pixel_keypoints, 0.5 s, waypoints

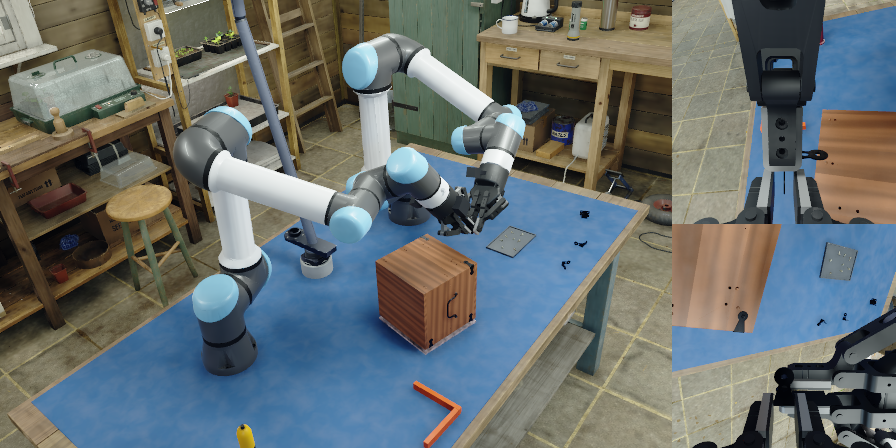R 307 -1 1492, 59 44 68, 39 -89 24, 14. L 341 -1 1527, -37 90 -23, -71 -11 70, 13. Camera 1183, -10 -84 -54

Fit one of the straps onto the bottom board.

R602468499622514499627499498 L656422504628483513654487495
